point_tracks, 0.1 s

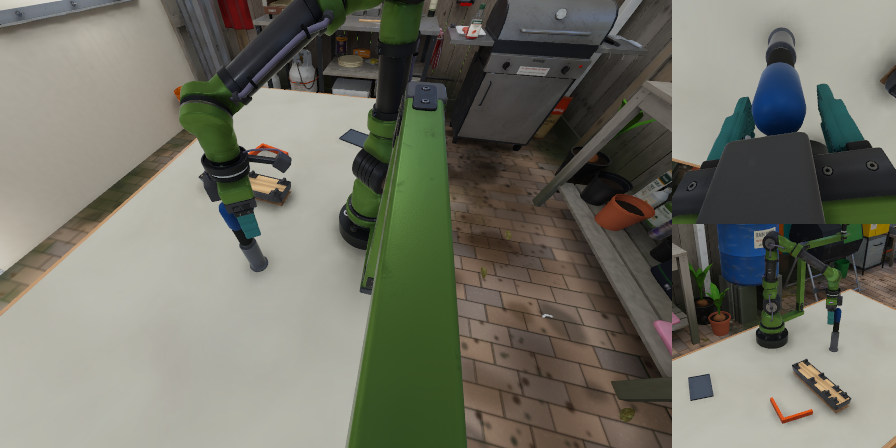R -181 -11 468, -5 63 77, -39 -72 57, 64. Camera 540, 0 -62 -78
0: (230.0, 171.2, 0.375)
1: (251.8, 232.8, 0.444)
2: (244.9, 204.2, 0.492)

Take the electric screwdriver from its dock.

0: (218.3, 176.2, 0.375)
1: (241.6, 237.1, 0.444)
2: (235.8, 208.0, 0.492)
